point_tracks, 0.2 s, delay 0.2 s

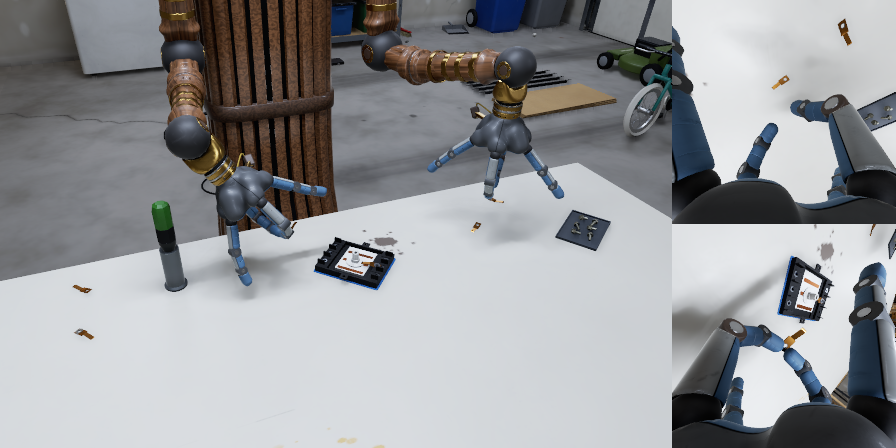R -108 25 1118, 60 66 45, 52 11 -85, 7, tips 0 -14 162, 127 0 172, 0 13 161, -121 0 174. L 366 -88 1246, -1 83 56, 41 -51 76, 33, tips 0 27 179, 146 0 158, 0 -26 179, -146 0 157. Base. Camera 745, 1 -83 -56
0: (245.4, 195.8, 1.064)
1: (281.1, 234.0, 1.130)
2: (286.6, 235.7, 1.107)
3: (0.000, -0.014, 0.162)
4: (0.127, 0.000, 0.172)
5: (0.000, 0.013, 0.161)
6: (-0.121, 0.000, 0.174)
10: (500.1, 138.7, 1.179)
11: (492.8, 180.6, 1.266)
12: (488.6, 190.9, 1.226)
13: (0.000, 0.027, 0.179)
14: (0.146, 0.000, 0.158)
15: (0.000, -0.026, 0.179)
16: (-0.146, 0.000, 0.157)
base: (0.000, 0.000, 0.000)

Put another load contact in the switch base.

0: (242.1, 194.7, 1.035)
1: (279.9, 231.3, 1.105)
2: (285.0, 232.1, 1.089)
3: (0.000, -0.011, 0.160)
4: (0.131, 0.000, 0.169)
5: (0.000, 0.009, 0.159)
10: (500.0, 138.7, 1.179)
11: (492.8, 180.6, 1.267)
12: (488.5, 190.9, 1.226)
13: (0.000, 0.026, 0.178)
15: (0.000, -0.027, 0.179)
